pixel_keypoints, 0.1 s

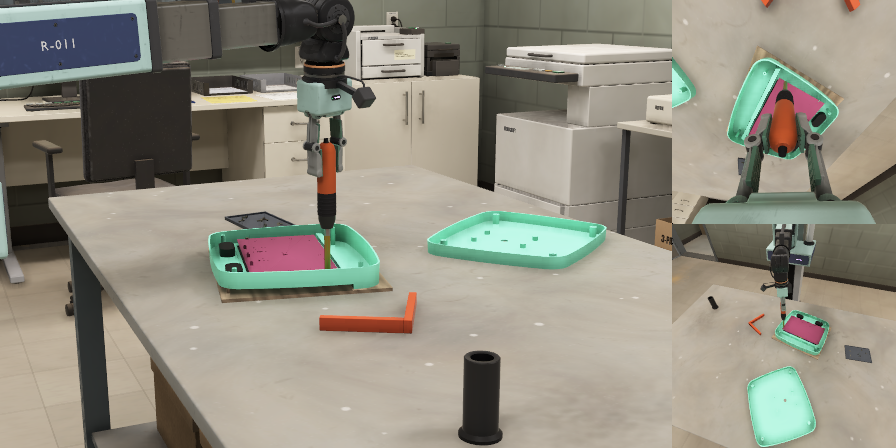R -17 -94 1536, 0 95 32, -74 22 -64, 30. Base. Camera 473, -1 -97 -23

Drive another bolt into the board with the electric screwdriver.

R484301500497409499478418503 B500500500
